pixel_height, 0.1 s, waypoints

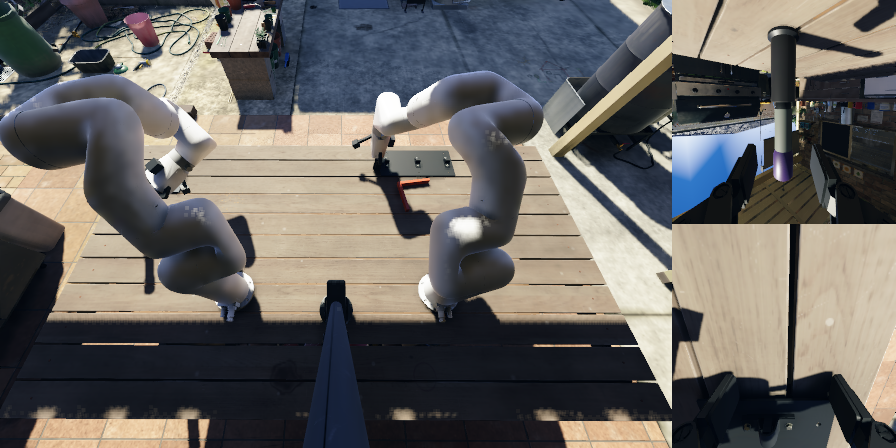R 171 772 713, 0 100 0, 0 0 100, 89. L -617 630 431, -72 26 -65, 67 0 -74, 56. Camera 788, 0 89 46, 100 0 0

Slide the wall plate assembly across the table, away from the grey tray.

R376158015499500500499 L142194158501501499500
